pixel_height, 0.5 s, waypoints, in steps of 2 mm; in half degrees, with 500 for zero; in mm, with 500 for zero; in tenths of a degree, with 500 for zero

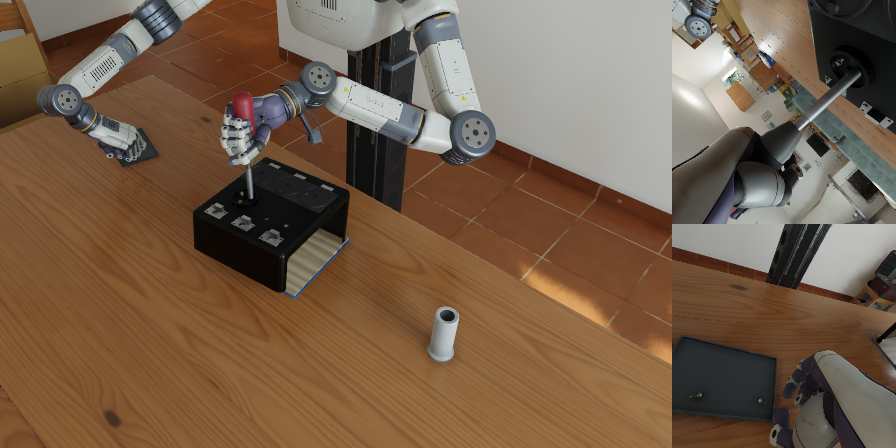R -522 825 1178, -10 98 15, 98 7 21, 4, tips 17 33 107, 18 60 108, 7 43 74, -10 40 66, -21 39 60. L -178 575 826, -21 6 -98, 96 -19 -22, 0, tips 36 -62 104, 20 -34 73, 5 -35 73, -9 -28 70, -20 -27 69. Base. Camera 1611, 0 66 75, 100 0 0

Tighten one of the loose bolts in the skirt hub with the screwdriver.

R125157393i500500500m500500500r500499500l500500500 L232159514500500499500t497489494i501491483m501492477r499486479l498487479 B500500500
